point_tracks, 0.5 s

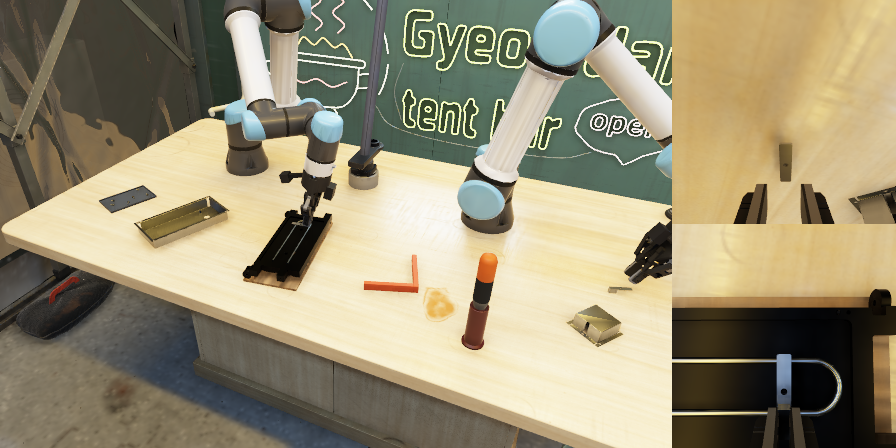R -75 -20 1389, -20 79 58, 28 -52 81, 7. L 708 111 1201, -50 70 51, -10 54 -83, 22. Camera 811, 0 -84 -54
0: (315.2, 178.6, 1.319)
1: (305.8, 218.3, 1.378)
2: (309.0, 213.3, 1.399)
10: (679.6, 235.2, 1.140)
11: (640.1, 275.9, 1.183)
12: (633.0, 264.8, 1.219)

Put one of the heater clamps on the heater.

0: (315.2, 181.8, 1.324)
1: (306.3, 220.7, 1.385)
2: (308.7, 216.9, 1.401)
10: (679.6, 235.1, 1.140)
11: (640.1, 275.8, 1.184)
12: (633.0, 264.8, 1.219)
